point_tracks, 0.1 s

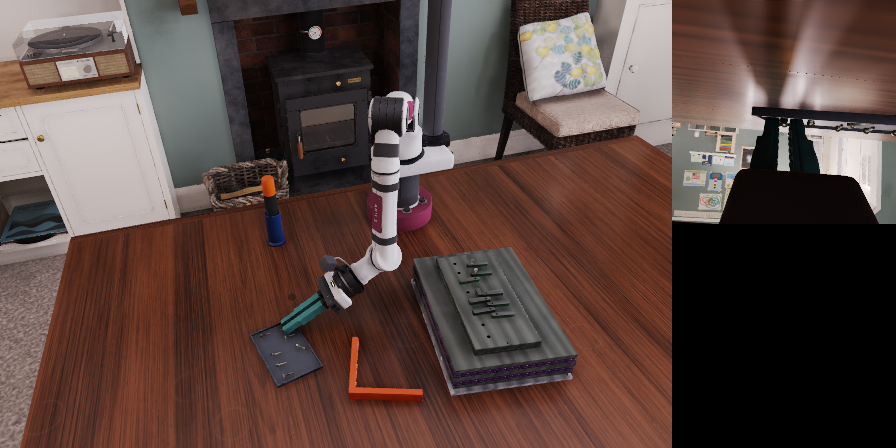R -98 208 1128, -80 59 11, 30 55 -78, 8. Camera 1604, -5 -81 -59
0: (334.0, 290.2, 1.115)
1: (286.0, 318.8, 1.139)
2: (289.1, 328.1, 1.117)

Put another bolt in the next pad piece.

0: (333.9, 290.4, 1.116)
1: (286.4, 320.3, 1.136)
2: (288.7, 327.1, 1.121)
